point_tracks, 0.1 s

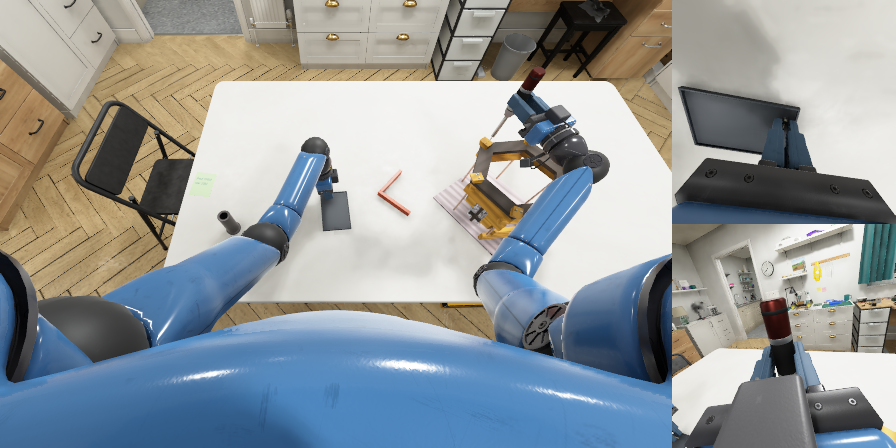R 459 -309 672, -35 -85 39, 94 -31 16, 30. L -26 -106 945, 14 43 89, -9 -89 44, 8. Base. Head 0 64. Camera 826, 0 -44 -90
0: (552.2, 133.0, 0.625)
1: (511.6, 100.7, 0.668)
2: (528.2, 95.9, 0.676)
10: (321.3, 172.3, 0.838)
11: (327.2, 189.3, 0.951)
12: (327.9, 196.2, 0.939)
base: (0.000, 0.000, 0.000)
head: (0.001, 1.119)

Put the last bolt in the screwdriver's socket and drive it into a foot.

0: (552.0, 133.1, 0.624)
1: (516.4, 99.2, 0.670)
2: (523.1, 97.2, 0.673)
10: (321.3, 173.0, 0.837)
11: (327.2, 189.9, 0.951)
12: (327.9, 196.9, 0.938)
head: (0.004, 1.119)
